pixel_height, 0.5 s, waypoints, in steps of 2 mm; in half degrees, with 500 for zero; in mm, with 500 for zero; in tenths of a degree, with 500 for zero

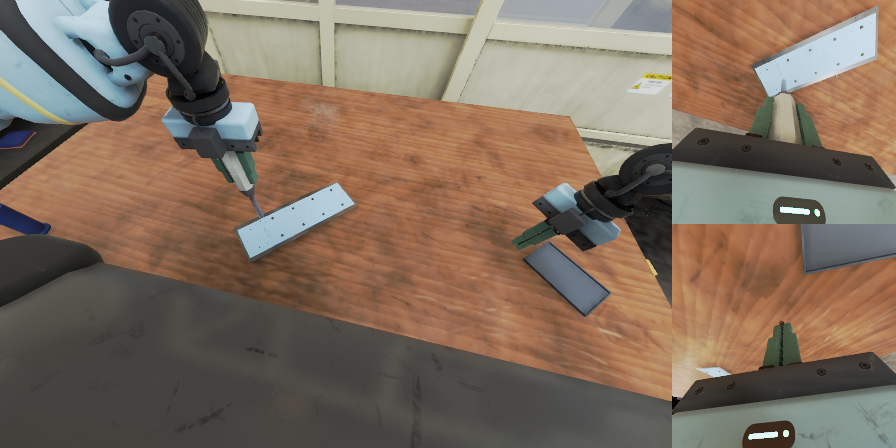R 394 424 218, -32 95 -5, 50 12 -86, 2. L -170 294 285, 0 100 0, 100 0 -6, 30. Base. Camera 1259, 0 85 53, 100 0 0

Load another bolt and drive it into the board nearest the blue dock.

R482234419530431532498 L271164499500500500485 B500500500
